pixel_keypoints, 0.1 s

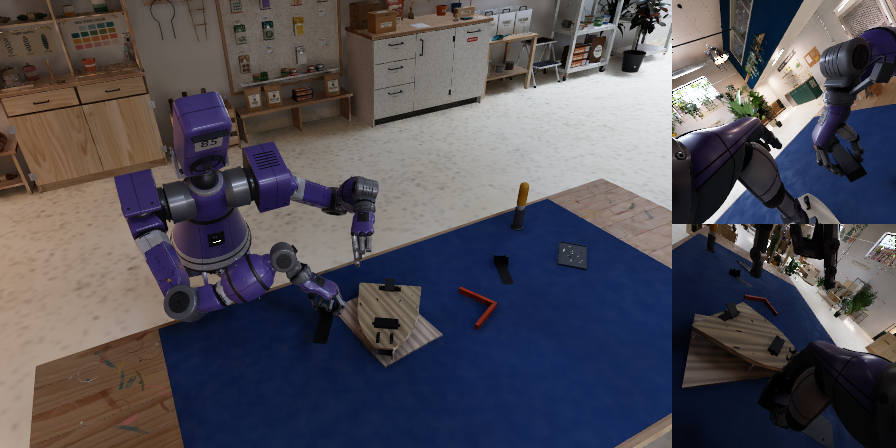R -27 249 1393, 6 84 55, 98 5 -17, 35, tips 14 23 124, 23 72 125, 6 73 125, -10 43 55. L 65 101 1386, 1 99 14, 10 -14 99, 64, tips 15 7 125, 15 -101 125, 6 -44 74, -10 -40 66. Base. Camera 1104, -5 -84 -54

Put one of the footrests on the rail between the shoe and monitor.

R487578500484625499497627501t502512497i499493499m500494498r500499501 L521489500522547497521555503t500499500i500500500m500500500r500500500 B500535500
